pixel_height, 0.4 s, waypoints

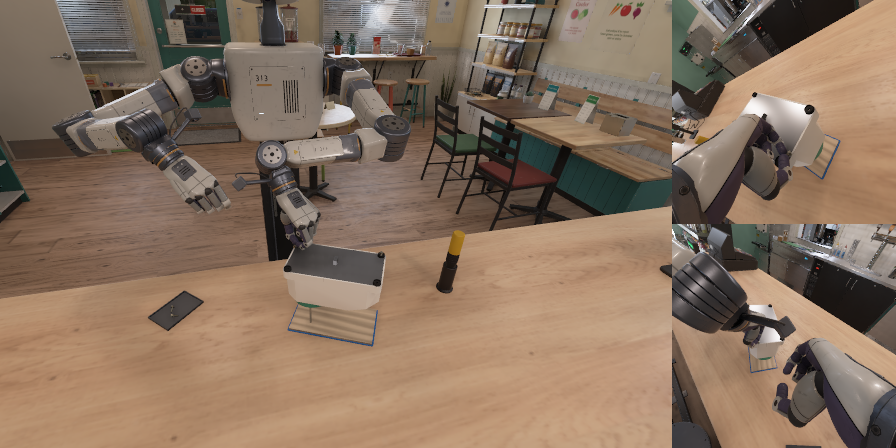R -252 392 668, 30 91 29, 70 -1 -72, 6, tips 17 32 106, 18 62 108, 7 43 75, -10 40 66, -21 39 60. L -81 493 653, 0 100 0, -72 0 69, 0, tips 18 -39 106, 19 -54 107, 7 -44 65, -10 -42 59, -21 -41 53. Base. Camera 687, 1 55 84, 100 -2 0

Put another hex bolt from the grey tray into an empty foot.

R222205296500500500501t500500500i500500500m500500500r500500499l500500499 L304254193500500500501t500497499i501503498m500501501r500501500l500500501
